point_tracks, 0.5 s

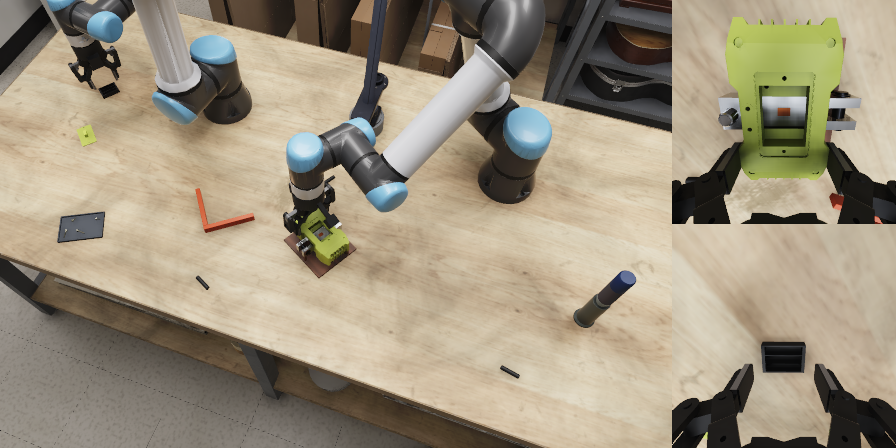R -696 -435 1616, 1 51 86, 83 -48 27, 63. L -62 -9 1339, 1 50 86, -76 57 -32, 79. Camera 1221, -1 -51 -86
0: (86.0, 46.0, 1.512)
1: (89.0, 83.4, 1.604)
2: (115.5, 72.1, 1.627)
10: (307.3, 192.7, 1.236)
11: (294.3, 230.8, 1.323)
12: (325.1, 208.2, 1.355)

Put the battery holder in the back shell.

0: (89.3, 52.9, 1.533)
1: (92.5, 89.2, 1.625)
2: (117.7, 78.4, 1.647)
10: (307.3, 192.8, 1.236)
11: (295.7, 229.9, 1.325)
12: (323.9, 209.3, 1.354)
